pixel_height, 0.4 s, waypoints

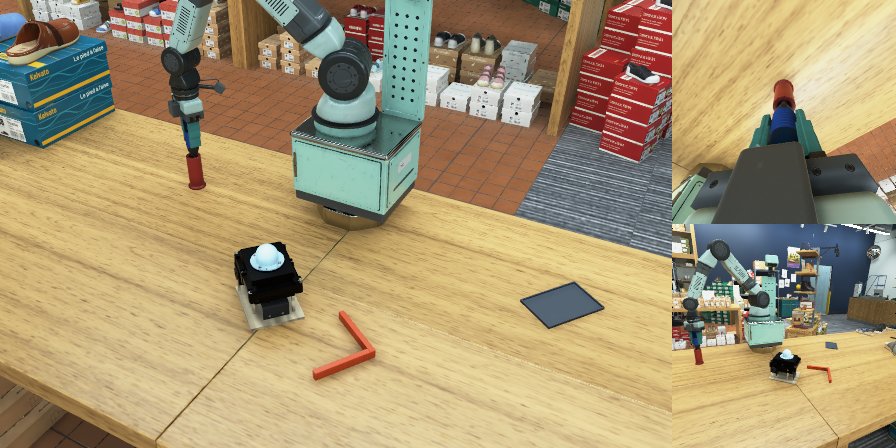R -382 830 1603, 0 100 0, -52 0 86, 33. Camera 973, 0 57 82, 100 0 0

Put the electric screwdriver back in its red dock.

R192142131500500500467
